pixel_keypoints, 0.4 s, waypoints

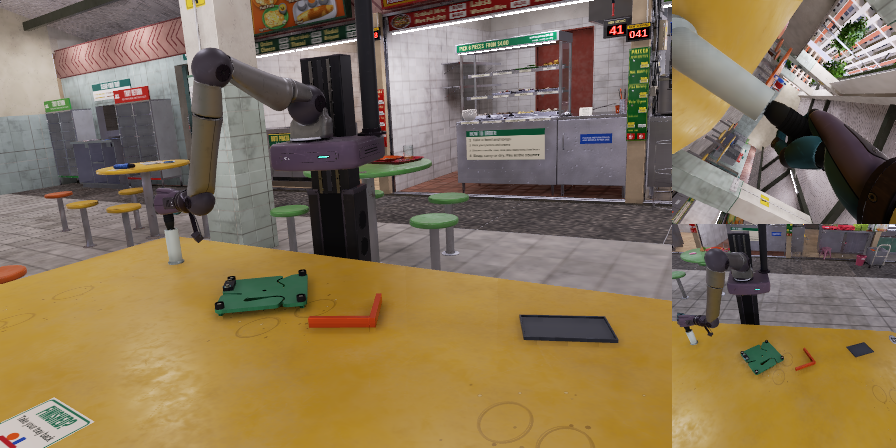R -500 -62 1611, -12 -15 98, -99 13 -10, 0, tips 35 64 102, 20 39 67, 6 39 66, -10 35 60, -23 36 55. Base. Camera 421, -8 -97 -22

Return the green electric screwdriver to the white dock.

R329478501340471501334472501t499500500i501506492m500506491r500509493l500506496 B500500500
